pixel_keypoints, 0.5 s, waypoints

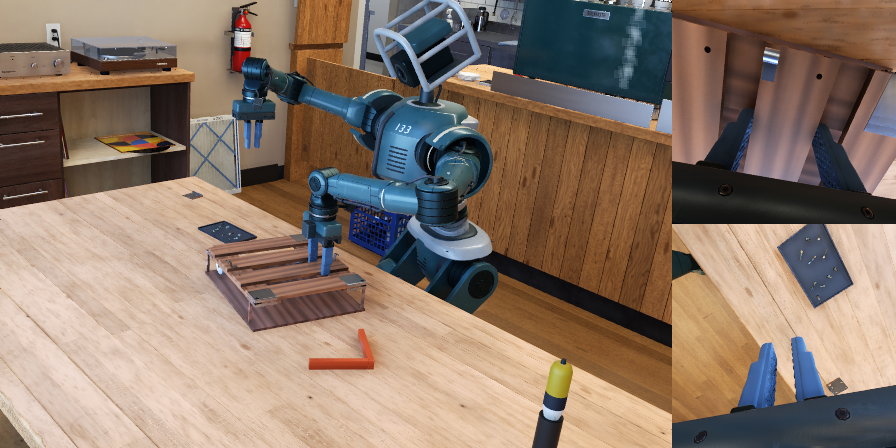R -235 -227 2073, -9 93 36, -90 8 -43, 16. L -40 97 1753, -8 93 36, 48 35 -80, 55. Base. Camera 803, 8 -93 -36

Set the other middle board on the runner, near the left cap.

R418316500422378500410379500 L486491501489569503476553499 B500500500
